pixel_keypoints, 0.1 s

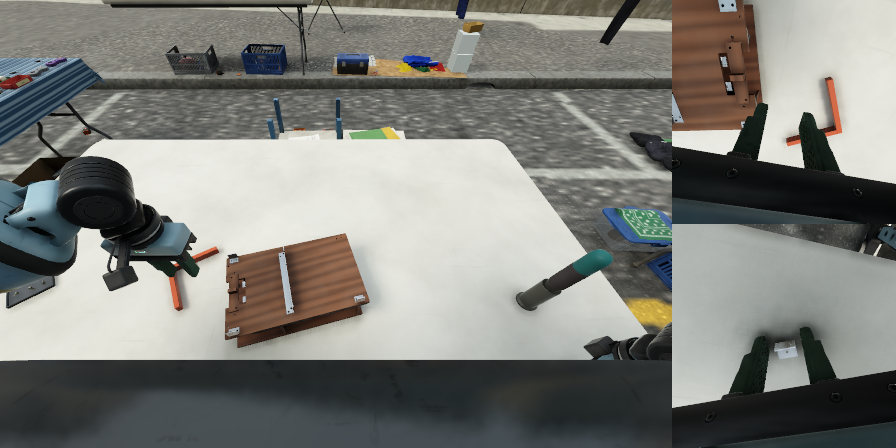R 510 313 505, 0 62 78, -91 32 -25, 34. L -300 90 468, 0 62 78, -100 0 0, 34. Base. Camera 605, 0 -62 -78

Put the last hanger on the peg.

R795706500744715494735725506 L308513501332567501360567501 B500500500
